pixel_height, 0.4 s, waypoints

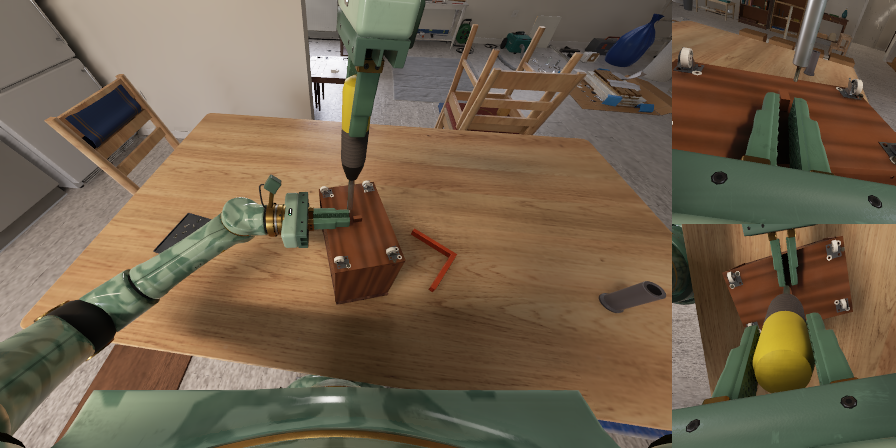R 24 152 282, -9 100 -2, -13 1 99, 37. L 16 369 284, 100 3 5, 5 0 -100, 10. Base. Head 0 54. Camera 563, 0 81 59, 100 0 0

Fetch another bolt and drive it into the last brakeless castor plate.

R338096413500500500463 L343218192500500500499 B500500500 E500499
